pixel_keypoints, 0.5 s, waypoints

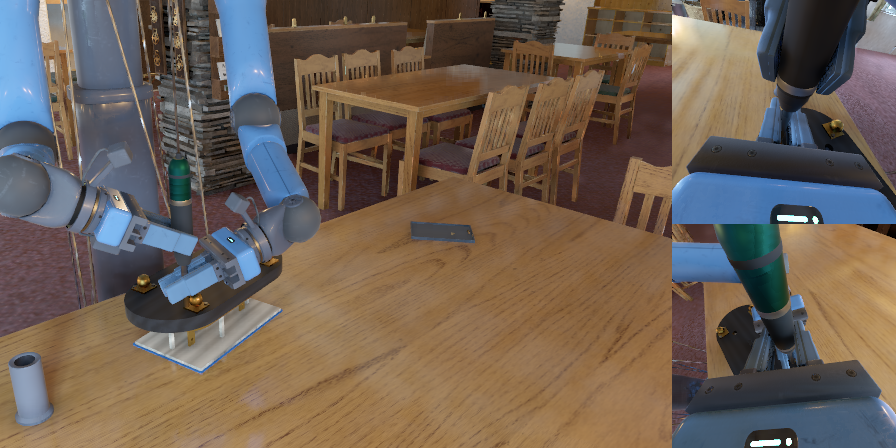R -219 20 867, 76 30 58, 46 37 -80, 30. L -239 94 887, -80 46 -40, -57 -35 74, 14. Base. Camera 573, 3 -92 -38

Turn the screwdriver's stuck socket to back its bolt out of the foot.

R264482499344517484348524512 L404534502333590492339599504 B500500500
